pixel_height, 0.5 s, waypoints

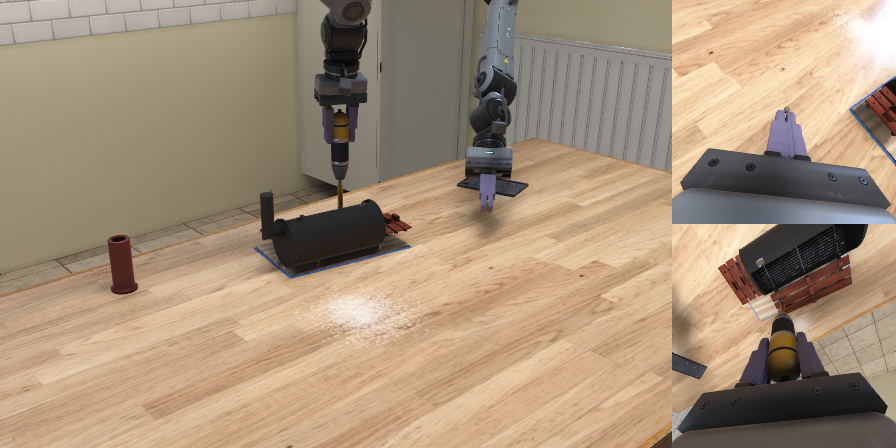R 3 431 1525, -3 99 12, -96 0 -27, 36. L 304 574 1504, -12 69 -72, -98 1 18, 2. Base. Camera 647, 0 38 93, 100 1 0

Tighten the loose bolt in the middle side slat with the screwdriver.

R338134217500479500464 L486203073500500500498 B500500500
